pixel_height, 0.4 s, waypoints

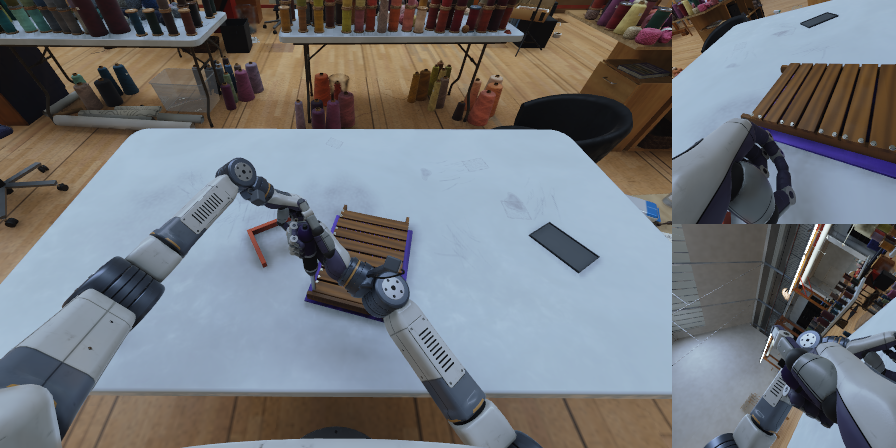R -106 400 303, -95 -24 -18, -14 -19 97, 0, tips 67 95 78, 21 36 76, 5 34 73, -12 33 70, -29 45 71. L -95 593 479, 17 94 -31, -87 0 -48, 0, tips 18 -41 106, 20 -52 107, 7 -45 62, -10 -43 56, -22 -42 51. Base. Head 0 49. Camera 648, 0 76 65, 100 0 0

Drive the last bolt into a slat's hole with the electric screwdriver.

R275241244499500501500t497501501i500500495m500503493r500502493l500500498 L300231055t501495497i500505498m500500500r500500500l500500500 B500500500 E501500
